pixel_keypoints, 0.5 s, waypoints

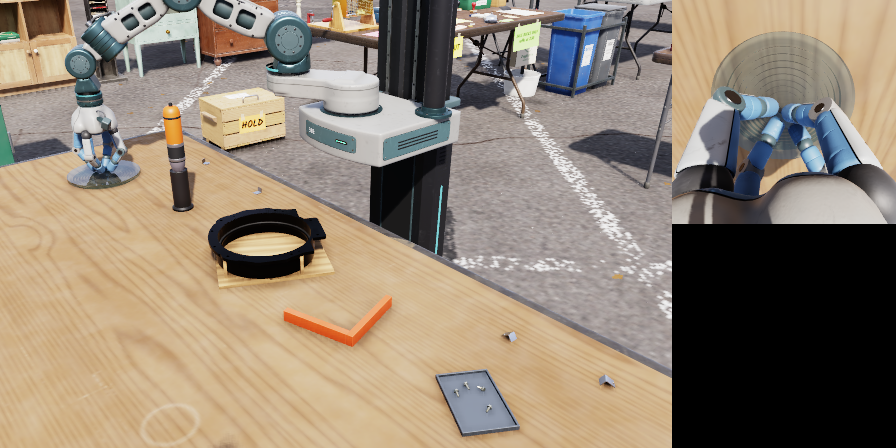R -592 -148 1542, 0 89 45, -99 -5 11, 24, tips 0 -22 155, 9 0 157, 0 21 156, -12 0 157. Base. Camera 1354, 0 -89 -45

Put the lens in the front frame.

R258336494271404495261404494t500525486i461500465m501460470r542501464
